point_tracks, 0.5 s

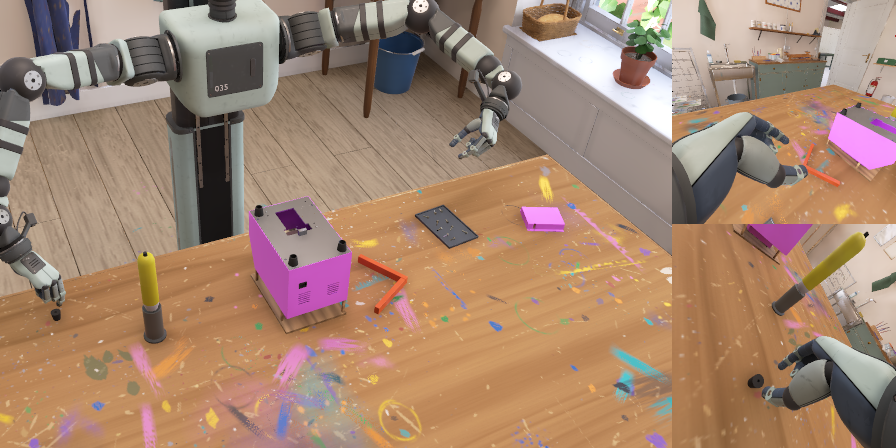R -599 155 1578, -6 77 63, 89 33 -32, 18, tips 13 18 105, 12 61 106, 5 36 62, -8 33 55. L 281 -172 1719, -80 57 19, -27 -62 74, 23, tips 12 -15 105, 13 -64 106, 5 -36 62, -9 -34 55. Base. Camera 1218, 7 -77 -63
0: (39.3, 254.1, 1.502)
1: (42.9, 293.6, 1.584)
2: (56.8, 300.2, 1.572)
3: (0.013, 0.018, 0.105)
4: (0.012, 0.061, 0.106)
5: (0.005, 0.036, 0.062)
6: (-0.008, 0.033, 0.055)
10: (501.6, 116.6, 1.696)
11: (454.0, 142.9, 1.735)
12: (461.3, 153.2, 1.703)
13: (0.012, -0.015, 0.105)
14: (0.013, -0.064, 0.106)
15: (0.005, -0.036, 0.062)
16: (-0.009, -0.034, 0.055)
base: (0.000, 0.000, 0.000)

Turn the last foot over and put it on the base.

0: (41.1, 259.0, 1.512)
1: (44.5, 297.9, 1.593)
2: (58.4, 304.5, 1.581)
4: (0.012, 0.062, 0.106)
5: (0.005, 0.037, 0.062)
10: (501.6, 116.7, 1.696)
11: (454.0, 143.0, 1.735)
12: (461.2, 153.2, 1.703)
13: (0.013, -0.015, 0.105)
14: (0.013, -0.063, 0.106)
15: (0.006, -0.036, 0.062)
